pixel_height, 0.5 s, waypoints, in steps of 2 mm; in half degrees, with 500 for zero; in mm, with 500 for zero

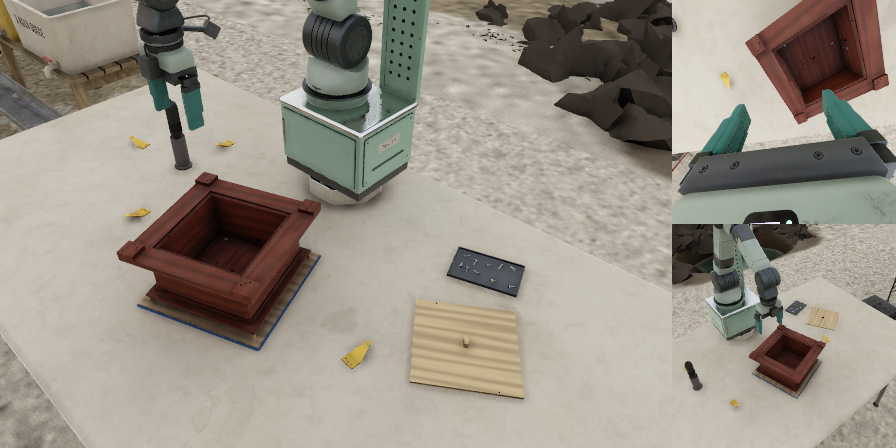R -285 468 874, 0 100 0, 73 0 -68, 94. Camera 1583, 0 64 77, 100 0 0

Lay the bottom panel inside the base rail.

R186119552500498500460
